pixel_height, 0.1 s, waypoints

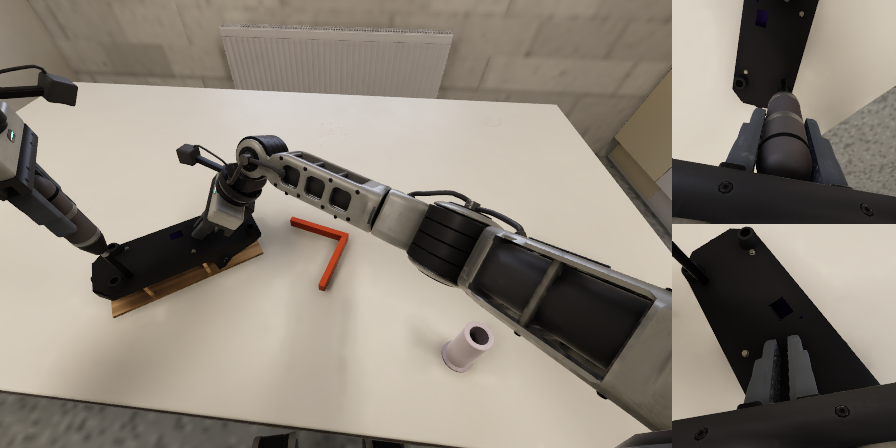R -251 417 339, -68 73 -7, -12 -1 99, 9. L -349 273 246, 1 100 1, 51 1 -86, 35. Base. Head -6 50. Camera 495, 0 77 64, 100 0 0

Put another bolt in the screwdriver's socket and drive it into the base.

R202231069501500497501 L055208232500500499490 B500500500 E502500
